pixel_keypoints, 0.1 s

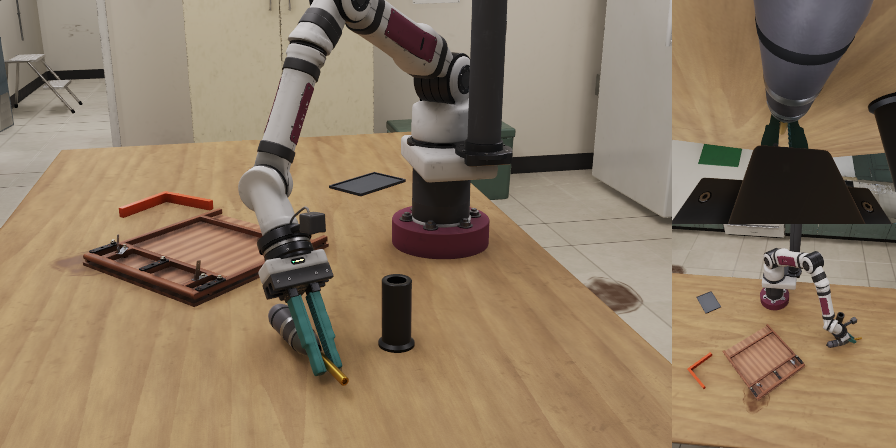R -12 168 961, 33 89 -31, 88 -17 44, 10. Camera 1254, -2 -95 -33

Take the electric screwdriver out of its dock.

R459564493482704501496698496
